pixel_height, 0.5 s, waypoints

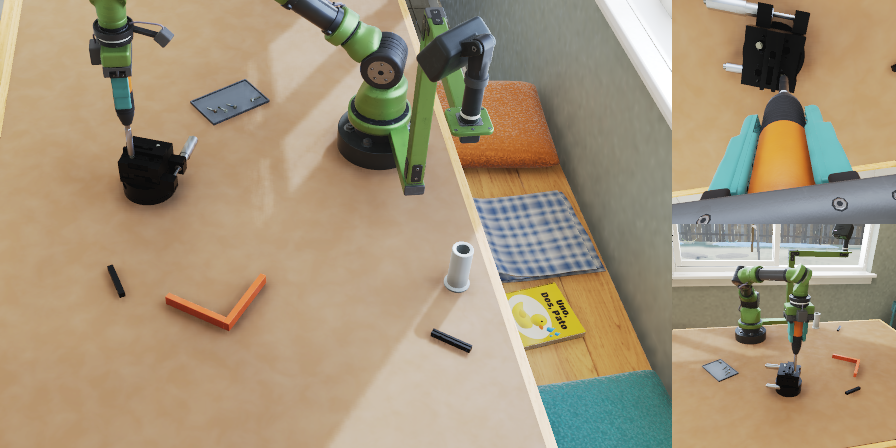R -342 1111 1445, 0 100 0, 14 0 -99, 36. Camera 1354, 3 70 71, 100 -4 0

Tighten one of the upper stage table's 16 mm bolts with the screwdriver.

R122096237500500500464
